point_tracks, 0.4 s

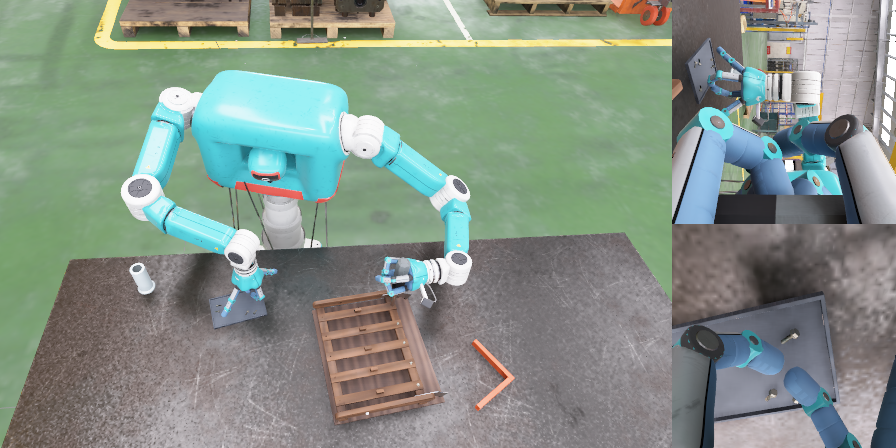R -241 198 1240, -5 66 75, 76 51 -40, 6, tips 0 -10 111, 95 0 110, 0 10 111, -94 0 110. L 102 137 1099, -98 11 -16, 17 10 -98, 0, tips 0 0 113, 6 0 77, 0 -11 77, -8 0 77. Base. Camera 1105, 4 -65 -76
0: (245.4, 268.4, 1.149)
1: (246.7, 290.3, 1.245)
2: (253.0, 295.5, 1.234)
3: (0.000, -0.010, 0.111)
4: (0.095, 0.000, 0.110)
5: (0.000, 0.010, 0.111)
6: (-0.094, 0.000, 0.110)
10: (421.1, 271.6, 1.117)
11: (376.7, 278.5, 1.089)
12: (374.7, 276.8, 1.109)
13: (0.000, 0.000, 0.113)
14: (0.006, 0.000, 0.077)
15: (0.000, -0.011, 0.077)
16: (-0.008, 0.000, 0.077)
base: (0.000, 0.000, 0.000)

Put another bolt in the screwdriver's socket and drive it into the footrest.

0: (245.3, 268.3, 1.149)
1: (246.7, 290.2, 1.245)
2: (252.9, 295.4, 1.235)
4: (0.097, 0.000, 0.108)
5: (0.000, 0.009, 0.112)
6: (-0.097, 0.000, 0.108)
10: (420.7, 270.8, 1.119)
11: (376.3, 277.7, 1.091)
12: (374.2, 276.0, 1.110)
13: (0.001, 0.000, 0.113)
14: (0.021, -0.001, 0.017)
15: (0.003, -0.023, 0.017)
16: (-0.021, -0.003, 0.016)
